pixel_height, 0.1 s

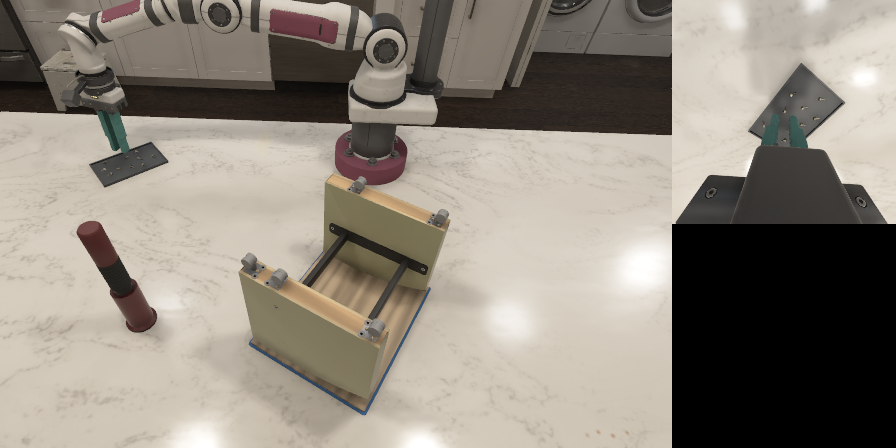R -475 568 776, -2 100 -6, 96 0 -29, 14. Camera 610, 3 72 69, 100 -4 0

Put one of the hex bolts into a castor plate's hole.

R120148035500502500500
